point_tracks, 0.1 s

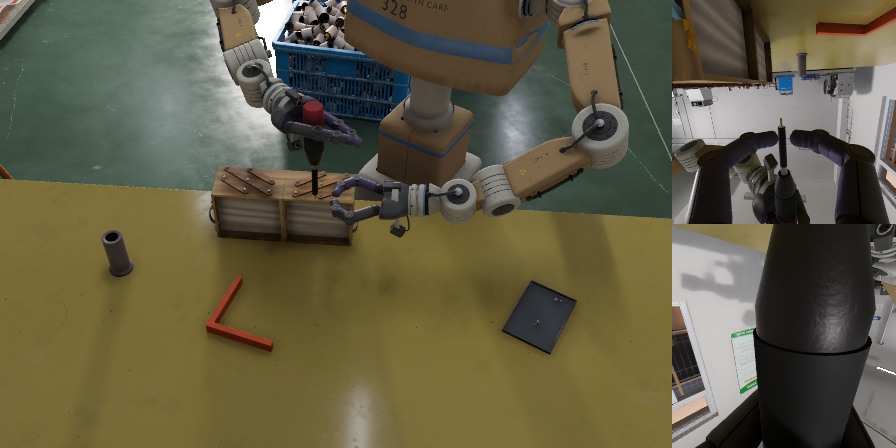R 1 -129 1091, 62 55 -56, 79 -45 42, 0, tips 0 24 142, 0 31 157. L -10 -49 1246, -98 -4 18, -16 69 -71, 12, tips 0 14 130, 0 -14 131. Base. Camera 1781, 1 -71 -70
0: (293.3, 111.1, 1.159)
1: (330.9, 146.7, 1.087)
2: (340.5, 141.8, 1.096)
3: (0.000, 0.024, 0.142)
4: (0.000, 0.031, 0.157)
10: (393.6, 199.0, 1.224)
11: (328.3, 202.6, 1.235)
12: (331.1, 191.5, 1.257)
13: (0.000, 0.014, 0.130)
14: (0.000, -0.014, 0.131)
base: (0.000, 0.000, 0.000)

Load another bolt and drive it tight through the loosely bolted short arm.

0: (296.5, 103.3, 1.191)
1: (333.4, 137.4, 1.119)
2: (342.7, 132.7, 1.128)
3: (0.014, 0.057, 0.108)
4: (-0.013, -0.031, 0.134)
10: (401.6, 175.1, 1.231)
11: (338.0, 184.3, 1.255)
12: (341.0, 173.9, 1.277)
